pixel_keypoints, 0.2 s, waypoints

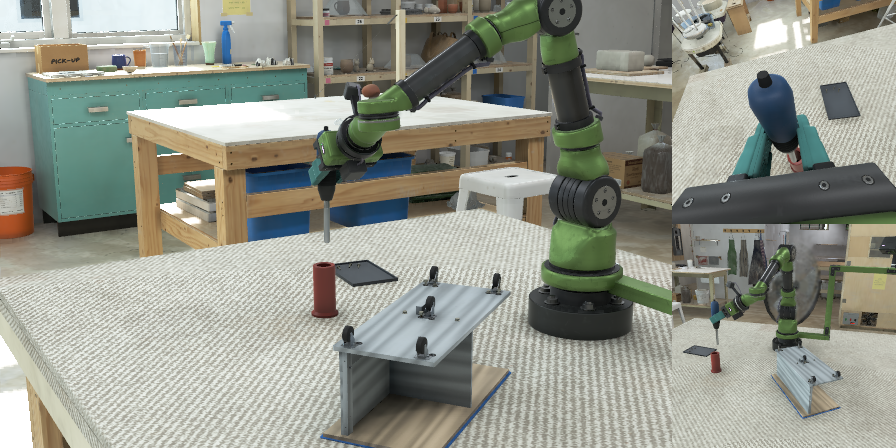R -15 -83 1607, -36 36 86, 90 -10 42, 32. Camera 540, -2 -97 -23

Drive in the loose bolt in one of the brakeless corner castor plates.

R535356476494407476504407470
